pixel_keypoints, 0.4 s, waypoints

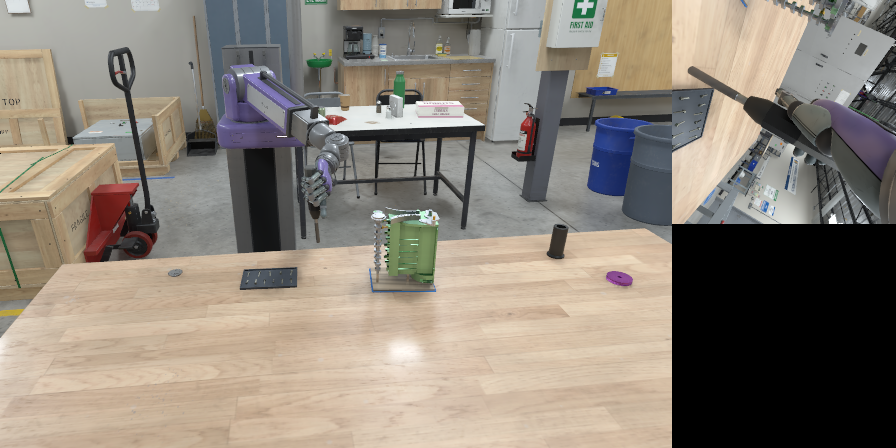R -100 -62 1223, -82 50 -28, 51 41 -76, 0, tips 65 96 79, 22 49 91, 5 39 86, -11 36 82, -28 44 78. Base. Camera 659, -1 -91 -42

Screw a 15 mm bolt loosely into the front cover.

R470450470428477483429482482t500499501i500498496m500498494r500499496l500500499 B500500500
